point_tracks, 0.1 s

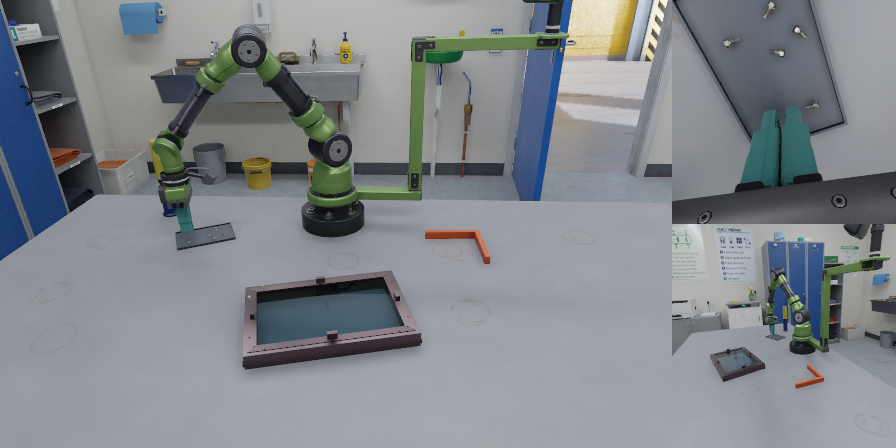R -387 7 1232, 6 89 45, 15 43 -89, 6. Camera 581, -4 -89 -45
0: (176.1, 182.5, 1.179)
1: (186.5, 223.4, 1.244)
2: (185.2, 227.8, 1.221)

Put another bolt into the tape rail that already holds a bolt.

0: (174.0, 184.0, 1.150)
1: (188.4, 226.5, 1.210)
2: (187.1, 229.8, 1.192)
